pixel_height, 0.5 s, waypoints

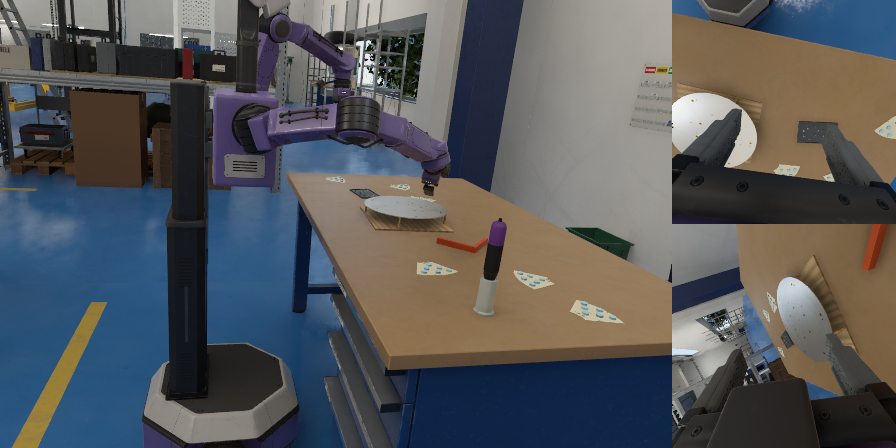R 328 295 1532, 22 46 86, -22 88 -41, 94. L 28 188 1985, 0 100 0, -21 0 98, 94. Base. Camera 523, 2 29 96, 100 -8 0

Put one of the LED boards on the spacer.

R425200167456514556500 L338119335
